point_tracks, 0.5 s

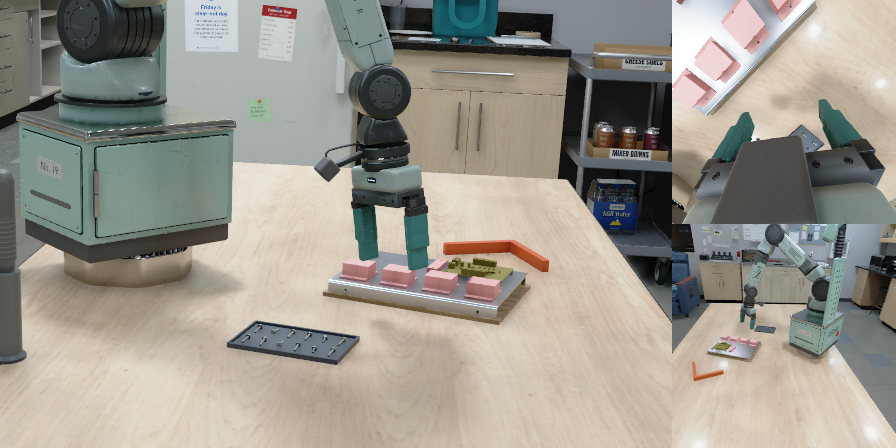R 77 42 1521, 9 98 19, 60 10 -79, 94. Camera 502, 4 -97 -24
0: (384.4, 167.1, 1.499)
1: (365.4, 249.3, 1.566)
2: (419.2, 259.4, 1.476)

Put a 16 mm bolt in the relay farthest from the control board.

0: (325.1, 173.9, 1.433)
1: (281.2, 262.5, 1.467)
2: (364.5, 269.8, 1.432)
